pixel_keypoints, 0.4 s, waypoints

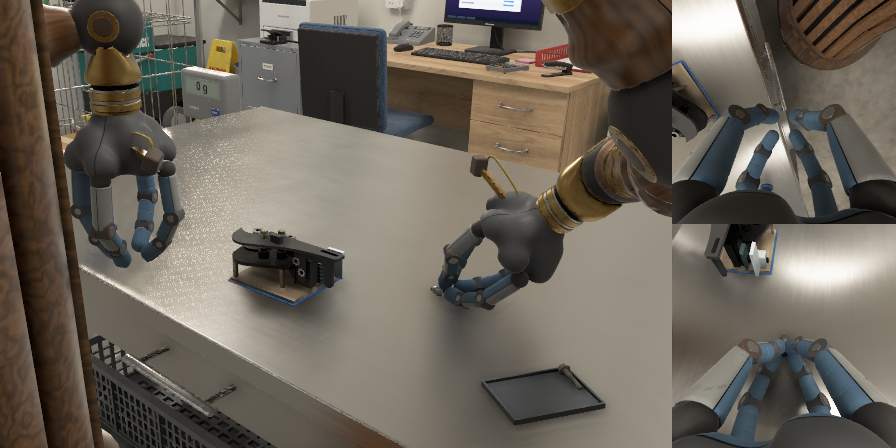R 169 83 1028, -59 52 61, 80 34 49, 8, tips 0 -9 179, 11 2 179, 1 18 178, -17 -2 178. L -267 29 937, -1 93 37, -18 36 -91, 29, tips 0 24 179, 24 0 179, 0 -24 179, -23 1 179. Base. Camera 488, 1 -93 -37

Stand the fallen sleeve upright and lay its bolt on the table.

R665498503607577501620583497t500502499i496498498m499498499r503501499 L286400500288542502302522498t500500500i500500500m500500500r500500500 B500500500
